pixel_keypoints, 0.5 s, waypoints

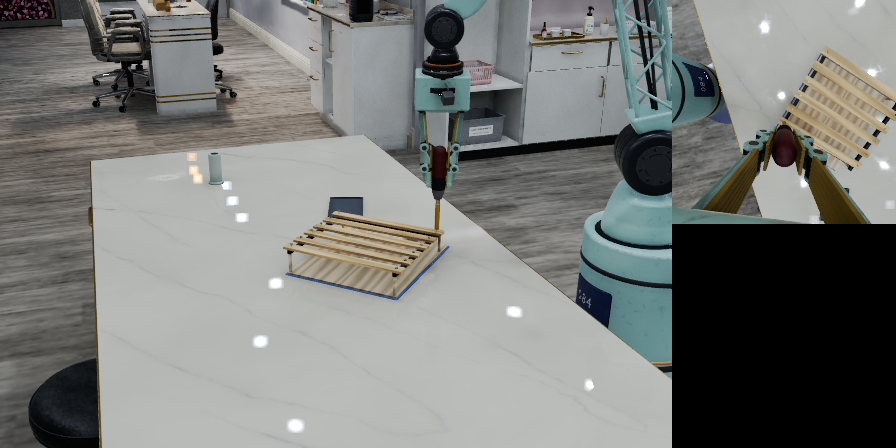R 237 -112 1805, 2 91 41, -100 -2 9, 32. Base. Camera 786, -1 -93 -38

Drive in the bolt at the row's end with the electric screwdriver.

R601351502606429495596423506 B500500500
